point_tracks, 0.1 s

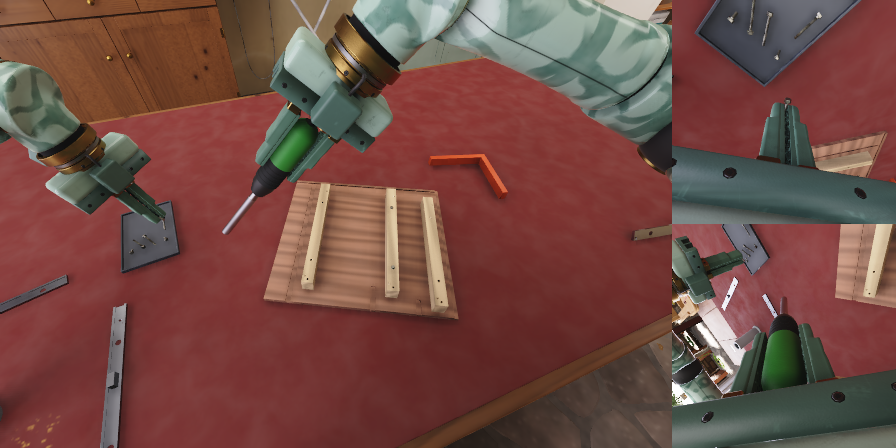R -63 -71 331, -63 56 53, 77 39 50, 30. L -301 -17 479, 28 58 76, 49 -77 41, 2. Base. Head -8 50. Camera 1205, 0 -64 -77
0: (349.5, 72.9, 0.268)
1: (260.4, 149.3, 0.319)
2: (298.3, 171.3, 0.344)
10: (84.5, 157.7, 0.388)
11: (157.6, 207.5, 0.484)
12: (147.8, 217.5, 0.475)
base: (0.000, 0.000, 0.000)
head: (-0.133, 0.874)

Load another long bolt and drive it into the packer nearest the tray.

0: (349.8, 72.2, 0.267)
1: (264.3, 151.0, 0.320)
2: (294.9, 168.9, 0.341)
10: (85.5, 161.6, 0.383)
11: (162.8, 210.7, 0.475)
12: (152.7, 219.3, 0.471)
head: (-0.131, 0.874)
